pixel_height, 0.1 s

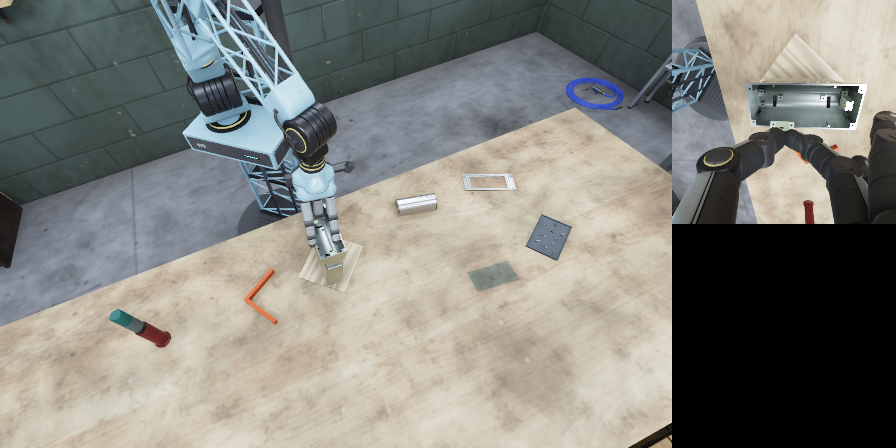R -127 699 535, -12 99 4, 26 7 -96, 0, tips 0 -10 176, 30 105 172, 0 9 178, -30 95 176. Base. Camera 970, -8 82 56, 100 10 0

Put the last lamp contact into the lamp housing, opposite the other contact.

R313205271496527500500t500524487i500503498m500464478r500500500 B500500500
